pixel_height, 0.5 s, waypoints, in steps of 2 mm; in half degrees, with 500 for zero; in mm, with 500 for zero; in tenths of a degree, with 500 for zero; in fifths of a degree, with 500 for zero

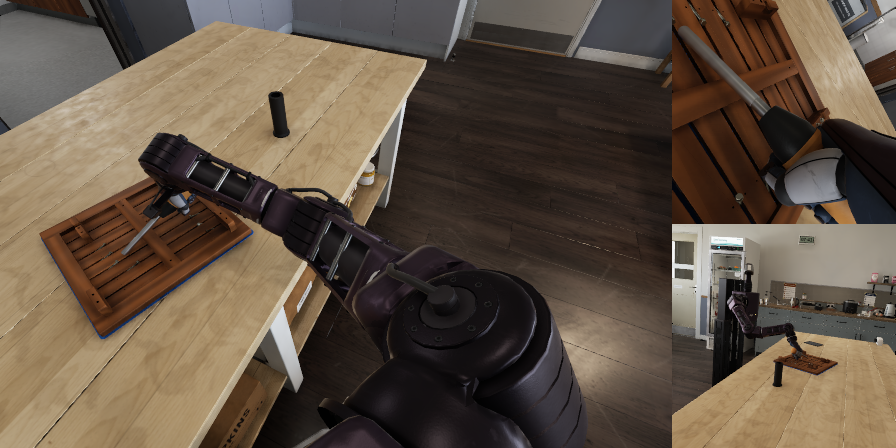R -304 507 466, 25 96 13, -83 14 54, 0, tips 31 50 88, 17 31 69, 5 25 65, -7 21 63, -18 23 64. Base. Head -51 50. Camera 1299, 0 77 64, 100 0 0

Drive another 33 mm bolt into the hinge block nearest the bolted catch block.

R193209394500500501500t498512493i501507473m500513481r498514480l499510473 B500500500
